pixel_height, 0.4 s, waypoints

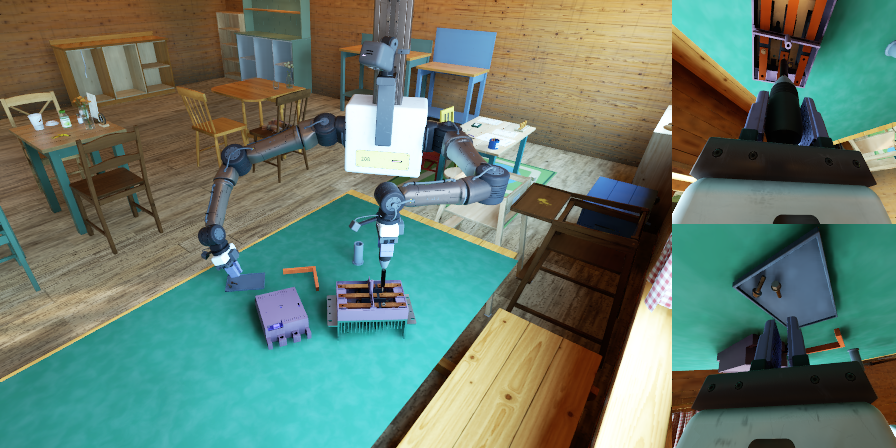R -378 960 1201, 40 91 -9, 22 0 98, 12. L 154 704 1000, 1 100 0, -4 0 100, 37. Base. Camera 1024, 0 53 85, 100 0 0

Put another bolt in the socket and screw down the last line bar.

R235272061509499541498 L384247321500500500464 B500500500
